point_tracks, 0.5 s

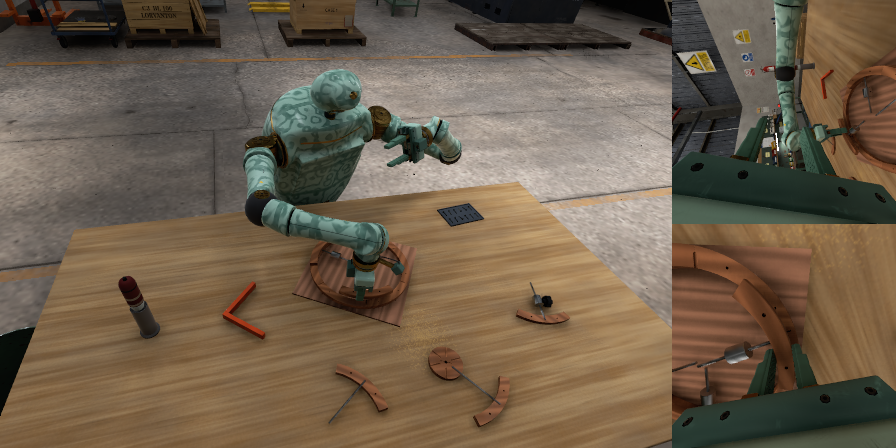R 67 189 1015, -7 74 67, -5 67 -74, 23. L 162 -205 1085, -77 47 -44, 22 84 50, 46. Base. Camera 1631, 6 -74 -66
0: (364.2, 262.3, 0.934)
1: (358.9, 284.8, 1.031)
2: (358.9, 297.3, 0.999)
10: (416.6, 139.4, 1.138)
11: (391.1, 164.3, 1.102)
12: (387.8, 143.6, 1.069)
base: (0.000, 0.000, 0.000)

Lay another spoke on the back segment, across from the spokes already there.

0: (364.9, 269.4, 0.926)
1: (359.6, 294.8, 1.014)
2: (359.6, 300.8, 0.999)
10: (416.6, 139.5, 1.138)
11: (391.1, 164.4, 1.102)
12: (387.8, 143.7, 1.069)
